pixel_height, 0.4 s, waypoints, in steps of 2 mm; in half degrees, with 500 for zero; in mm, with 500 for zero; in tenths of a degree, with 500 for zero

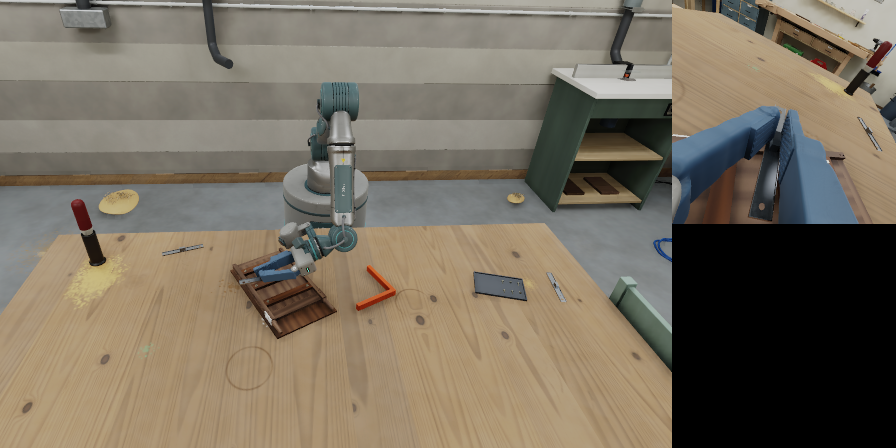R -182 798 919, -91 30 -29, -34 -10 94, 7. Base. Camera 1654, 2 56 82, 100 -3 0

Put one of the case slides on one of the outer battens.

R281280417500474500501 B500499500
